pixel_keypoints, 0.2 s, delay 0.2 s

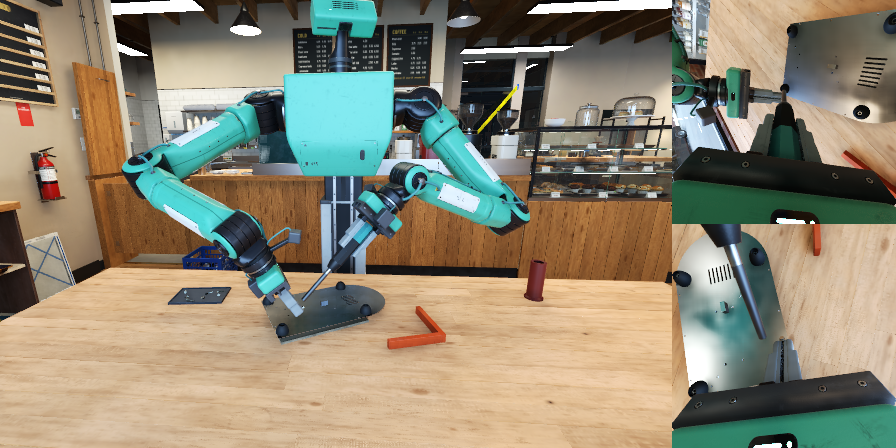R -86 183 700, 50 78 37, 33 22 -92, 2. L 32 51 734, -66 75 -5, 68 62 40, 28. Base. Camera 431, -1 -97 -24

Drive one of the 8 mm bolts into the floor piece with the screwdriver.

R426558530457615524459620533 L547472501516535493510528508 B500500500
